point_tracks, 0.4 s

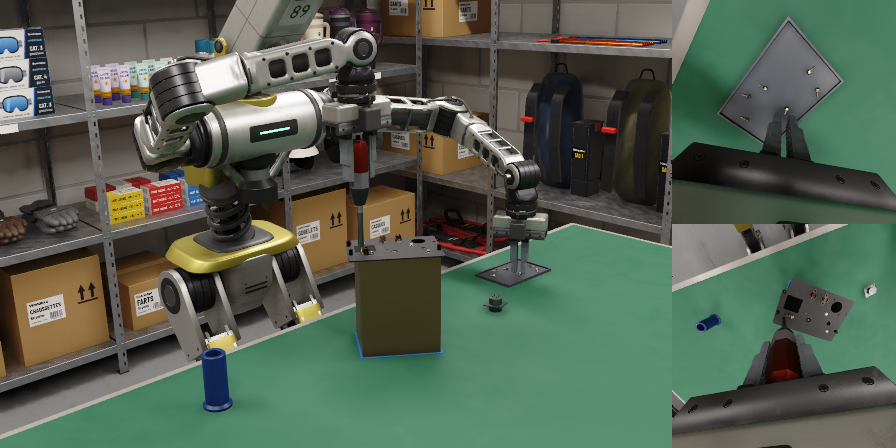R 39 -88 1366, 4 96 29, 81 -20 55, 33. L 405 95 1775, 4 95 30, 93 8 -36, 8. Base. Camera 1420, -4 -95 -30
0: (355.6, 100.8, 1.331)
1: (345.4, 173.9, 1.351)
2: (369.9, 168.8, 1.380)
10: (519.8, 213.8, 1.740)
11: (524.5, 266.4, 1.770)
12: (511.6, 265.1, 1.781)
base: (0.000, 0.000, 0.000)

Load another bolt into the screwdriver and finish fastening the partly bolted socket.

0: (356.1, 105.1, 1.331)
1: (348.3, 177.6, 1.354)
2: (368.2, 173.4, 1.378)
10: (519.8, 213.8, 1.740)
11: (524.7, 266.4, 1.770)
12: (511.4, 265.1, 1.781)
